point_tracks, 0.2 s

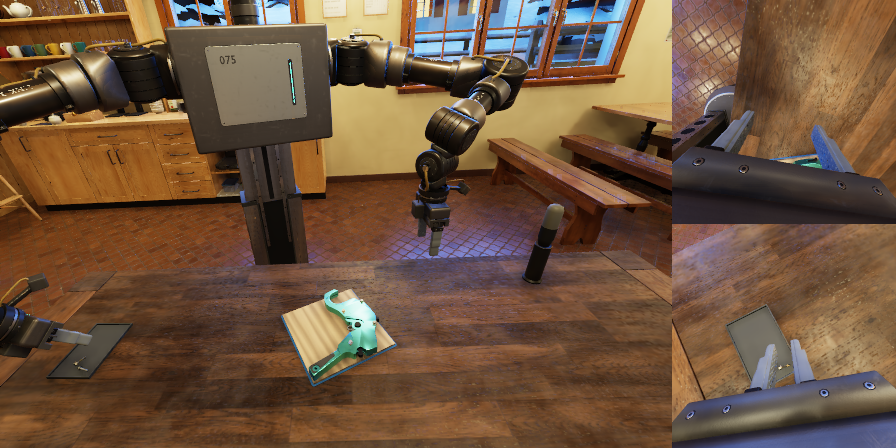R -541 240 630, 30 48 82, 93 3 -36, 20. L 237 44 777, 5 87 49, 8 49 -87, 80. Base. Camera 572, -5 -87 -49
0: (9.7, 326.0, 0.532)
1: (72.1, 335.7, 0.638)
2: (84.0, 338.9, 0.623)
10: (431.6, 197.9, 0.718)
11: (433.4, 251.0, 0.734)
12: (420.2, 230.3, 0.821)
base: (0.000, 0.000, 0.000)

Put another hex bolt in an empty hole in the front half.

0: (-3.1, 340.5, 0.533)
1: (60.4, 344.2, 0.643)
2: (72.6, 350.0, 0.627)
10: (431.6, 198.0, 0.718)
11: (433.5, 251.1, 0.734)
12: (420.2, 230.3, 0.821)
